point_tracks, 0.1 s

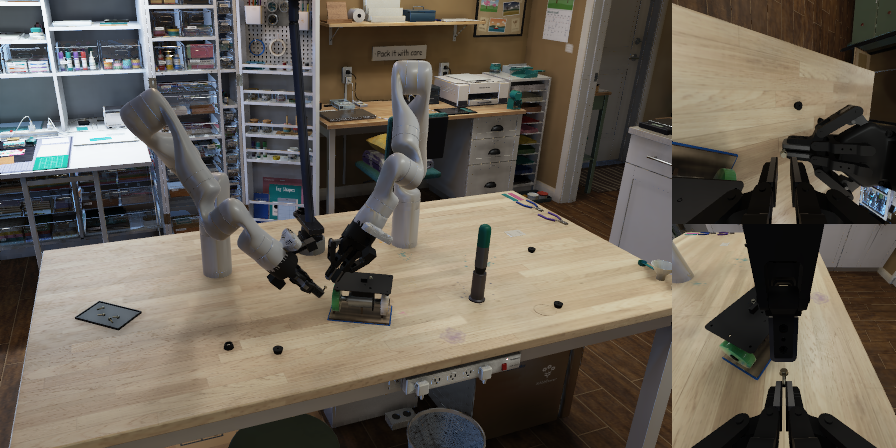R -54 166 1528, 64 57 51, 35 37 -86, 3. L -2 124 1532, -55 83 13, -76 -42 -49, 13. Camera 891, 1 -92 -39
0: (281.5, 262.6, 1.467)
1: (312.3, 285.9, 1.538)
2: (315.2, 290.1, 1.518)
10: (360.4, 232.7, 1.516)
11: (329.5, 268.7, 1.523)
12: (339.3, 273.7, 1.540)

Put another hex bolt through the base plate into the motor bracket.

0: (281.2, 263.1, 1.466)
1: (312.6, 286.1, 1.536)
2: (315.4, 290.2, 1.517)
10: (360.4, 232.7, 1.516)
11: (329.5, 268.8, 1.523)
12: (339.3, 273.8, 1.540)
